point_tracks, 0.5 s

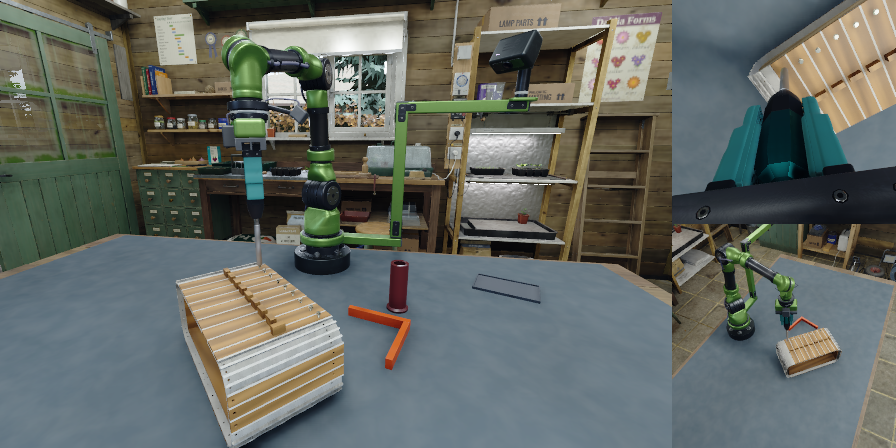R -147 -60 566, 1 97 25, 23 24 -94, 31. Camera 366, 0 -97 -26
0: (248.8, 121.1, 0.536)
1: (254.6, 188.1, 0.590)
2: (254.2, 192.1, 0.542)

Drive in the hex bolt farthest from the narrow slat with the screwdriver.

0: (249.1, 124.5, 0.537)
1: (254.6, 192.2, 0.577)
2: (254.5, 193.9, 0.558)
